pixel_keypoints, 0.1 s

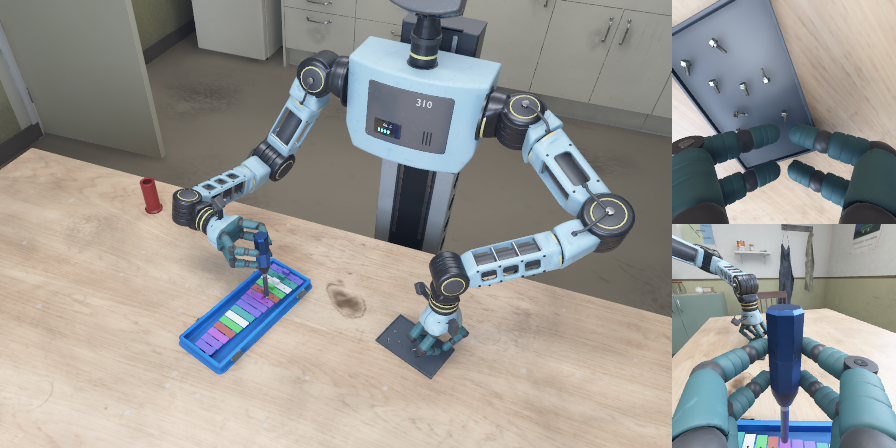R -160 61 1132, 81 45 -37, -57 54 -62, 22, tips 19 -19 129, 19 20 131, -19 20 130, -19 -19 130. L 217 270 1160, 0 78 62, 90 -28 35, 6, tips 19 11 109, 19 -11 109, -19 -11 109, -19 11 109. Base. Camera 987, 3 -74 -67

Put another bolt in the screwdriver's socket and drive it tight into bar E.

R383507505429539502420549510t500524488i500462477m500463478r500537477 L605627500602680499595684501t500500500i500500501m500499500r500500500
